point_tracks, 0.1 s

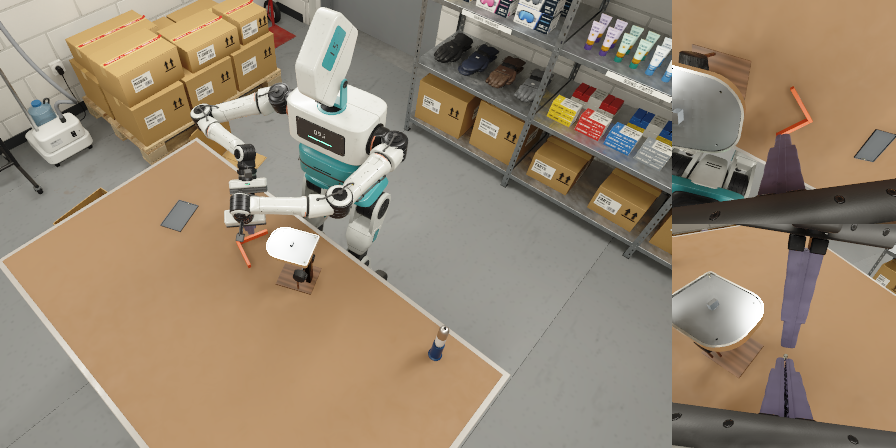R -302 4 1779, 6 98 21, -100 8 -6, 2. L -299 22 1736, -4 31 95, -99 8 -6, 0. Base. Camera 1615, 0 -61 -79
0: (248.0, 191.1, 1.754)
1: (254.3, 223.8, 1.779)
2: (248.3, 224.2, 1.778)
10: (245.4, 218.6, 1.622)
11: (247.2, 229.6, 1.736)
12: (252.9, 229.1, 1.737)
base: (0.000, 0.000, 0.000)

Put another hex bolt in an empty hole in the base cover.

0: (247.9, 191.1, 1.754)
1: (254.0, 223.8, 1.779)
2: (248.4, 224.2, 1.778)
10: (245.6, 218.1, 1.623)
11: (247.4, 229.1, 1.737)
12: (253.1, 228.7, 1.738)
